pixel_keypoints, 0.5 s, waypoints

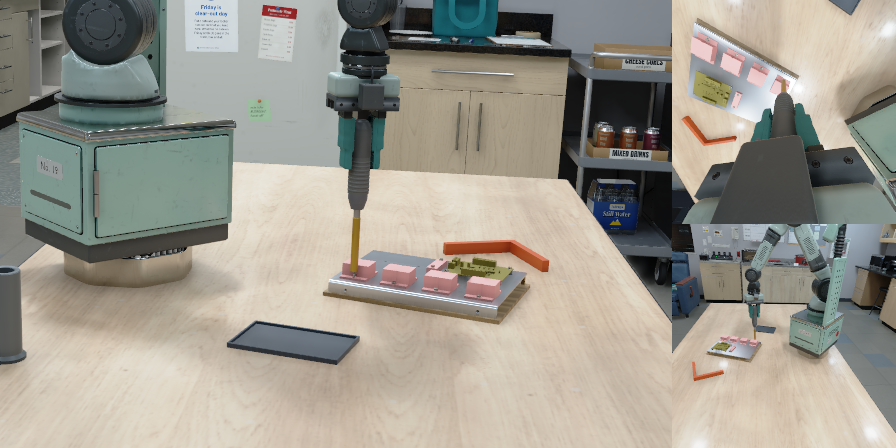R 34 -93 1609, -5 97 24, -96 3 -29, 31. Camera 502, 4 -97 -24

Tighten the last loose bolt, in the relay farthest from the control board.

R527283501529406498516407504
